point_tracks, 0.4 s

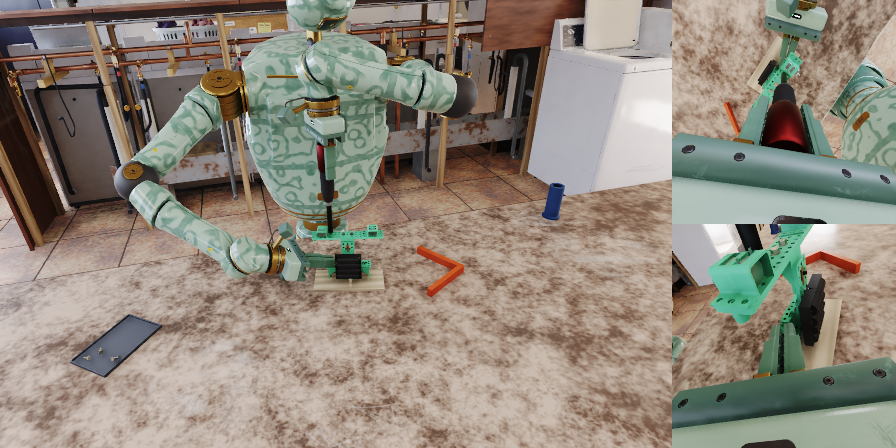R -17 87 1031, 89 7 45, 38 44 -82, 3. L -20 -114 925, 5 88 48, -38 -43 82, 36. Base. Camera 1392, -5 -87 -49
0: (279.7, 258.2, 0.977)
1: (326.1, 257.5, 1.040)
2: (329.7, 262.4, 1.021)
10: (322.1, 112.8, 0.867)
11: (321.1, 165.1, 0.948)
12: (330.6, 173.7, 0.902)
base: (0.000, 0.000, 0.000)

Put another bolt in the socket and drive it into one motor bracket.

0: (279.7, 259.8, 0.979)
1: (325.5, 259.3, 1.044)
2: (329.6, 265.1, 1.023)
10: (322.1, 115.1, 0.869)
11: (324.2, 169.8, 0.935)
12: (327.6, 172.9, 0.918)
